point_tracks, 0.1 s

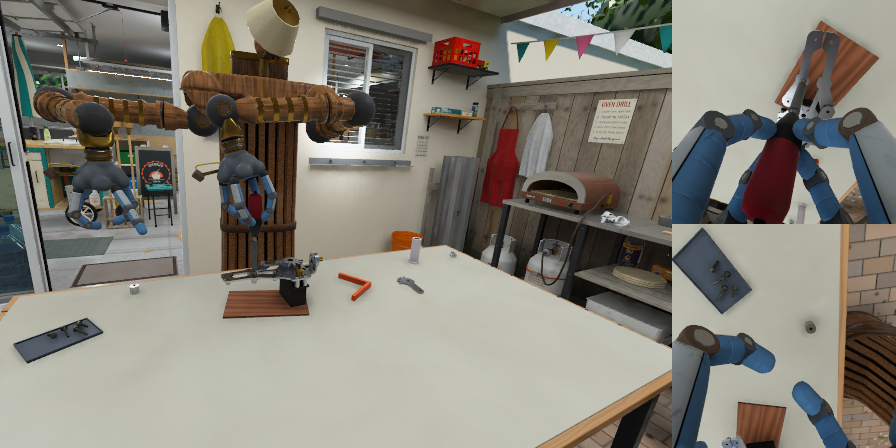R -627 7 911, -7 96 28, 43 -22 87, 32, tips 0 -25 163, 146 0 157, 0 26 163, -146 0 158. L -221 -17 904, 23 95 23, -97 20 16, 33, tips 0 26 177, 25 1 177, 0 -26 177, -24 1 177. Base. Camera 540, 7 -96 -27
0: (101.1, 182.1, 0.878)
1: (96.6, 227.7, 0.889)
2: (116.2, 223.5, 0.934)
3: (0.000, -0.025, 0.163)
4: (0.146, 0.000, 0.157)
5: (0.000, 0.026, 0.163)
6: (-0.146, 0.000, 0.158)
10: (240.8, 173.6, 0.877)
11: (244.8, 218.7, 0.909)
12: (262.8, 214.8, 0.900)
13: (0.000, 0.026, 0.177)
14: (0.025, 0.001, 0.177)
15: (0.000, -0.026, 0.177)
16: (-0.024, 0.001, 0.177)
base: (0.000, 0.000, 0.000)

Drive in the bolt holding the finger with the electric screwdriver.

0: (101.1, 182.1, 0.878)
1: (96.5, 227.7, 0.889)
2: (116.1, 223.4, 0.934)
6: (-0.146, 0.000, 0.157)
10: (241.1, 175.0, 0.879)
11: (247.4, 219.4, 0.909)
12: (260.3, 216.8, 0.903)
13: (0.000, 0.000, 0.159)
14: (-0.004, 0.002, 0.159)
15: (0.002, 0.004, 0.159)
16: (0.003, 0.001, 0.162)
